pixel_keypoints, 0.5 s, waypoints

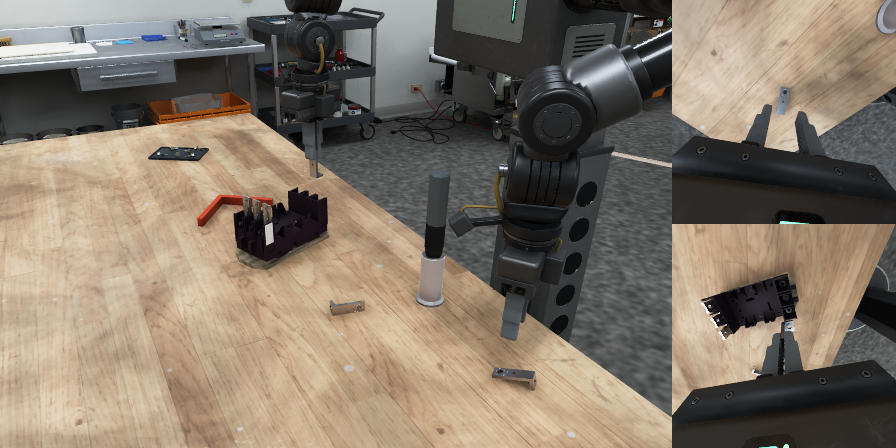R -44 -137 1068, 1 90 43, 68 -32 66, 4. L 235 128 737, -1 89 45, 49 -39 78, 34. Base. Camera 540, -1 -90 -44

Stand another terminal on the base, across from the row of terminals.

R475304505473399509480394506 L710571506699669505692703505 B500500500
